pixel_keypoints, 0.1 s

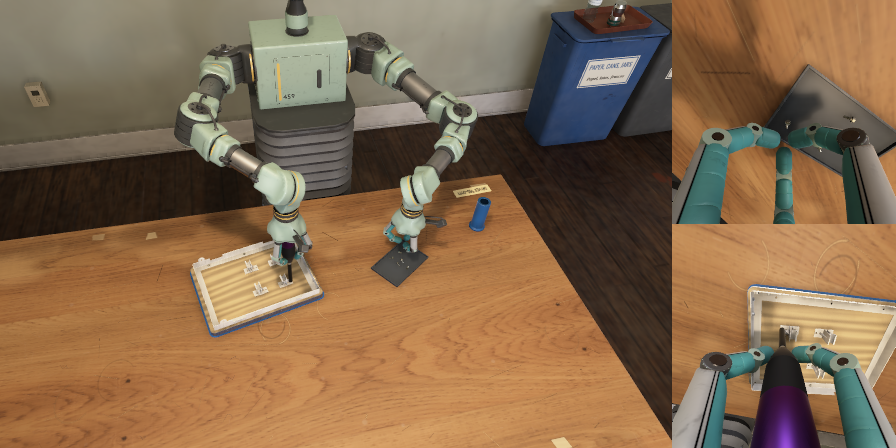R -125 81 1341, -4 69 72, -100 -2 -4, 24, tips 0 -21 144, 17 9 144, -17 9 144. L 197 54 1511, -4 60 80, 35 76 -55, 11, tips 0 14 133, 12 -7 133, -12 -7 132. Base. Camera 1165, 2 -68 -73

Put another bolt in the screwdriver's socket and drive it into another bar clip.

R450492493457540493445541494t502525485i469479473m522487485 L572490502569535500563519503t500499500i500500500m500500500 B500500500
